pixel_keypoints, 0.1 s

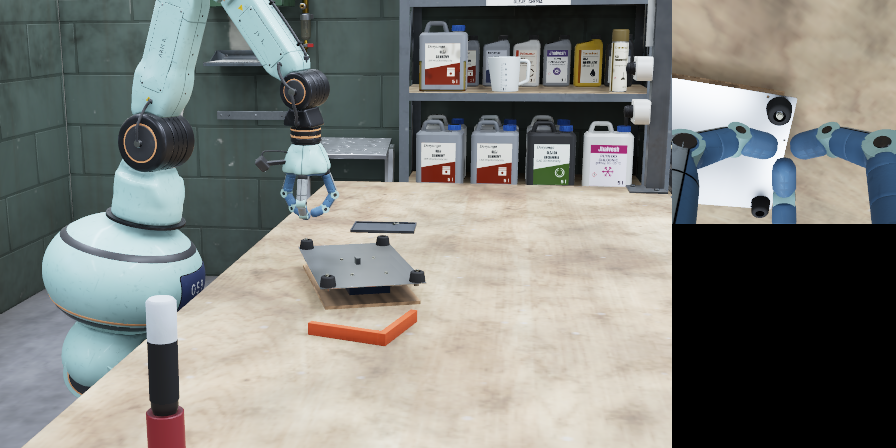R -56 -13 1872, 1 97 26, 17 -26 95, 12, tips 0 -14 133, 12 7 133, -12 7 132. Base. Camera 1244, -1 -98 -21

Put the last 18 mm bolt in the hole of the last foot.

R471394503470487501473482498t500500500i500500500m500500500 B500500500
